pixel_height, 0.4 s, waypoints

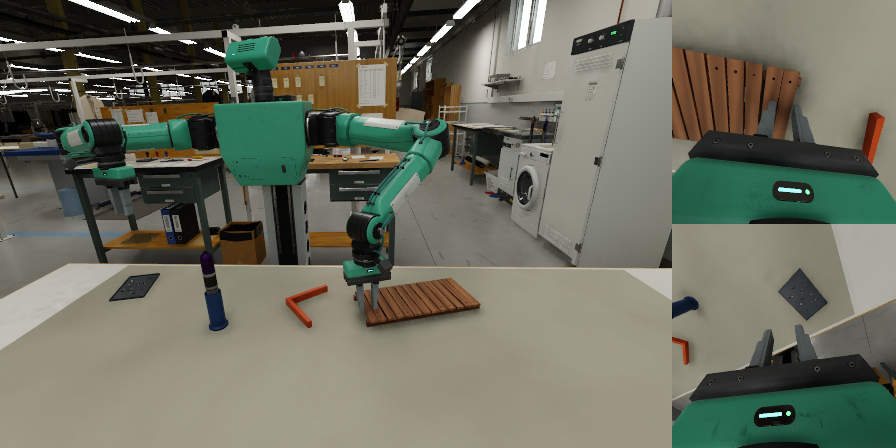R -604 247 875, 0 100 0, -91 0 42, 32. L 64 480 724, 2 100 -5, -98 1 -21, 24. Base. Camera 515, -1 33 94, 100 4 0

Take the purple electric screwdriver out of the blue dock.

R123209268500500500501 L366294064500501500500 B500500500
